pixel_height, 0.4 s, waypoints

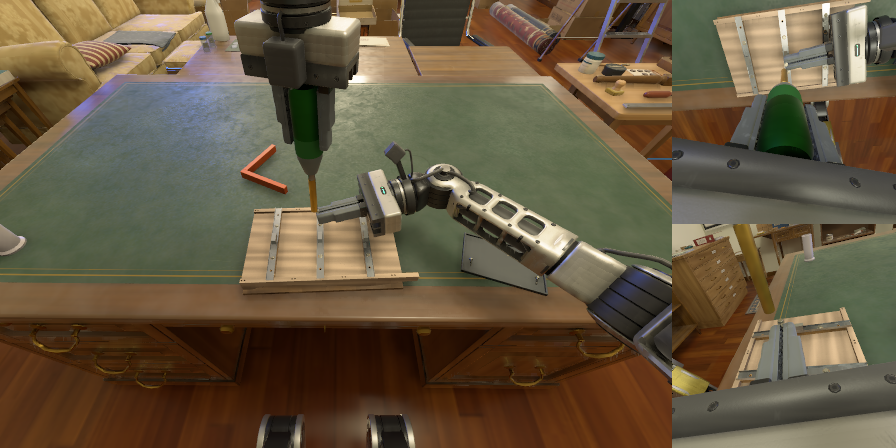R -21 360 322, -97 16 -17, -17 1 99, 2. L -36 197 311, 0 100 -1, 95 0 -31, 37. Base. Head 0 50. Camera 465, 0 77 64, 100 0 0

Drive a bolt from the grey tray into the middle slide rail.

R323214105500500500498 L310134263500500500463 E500500
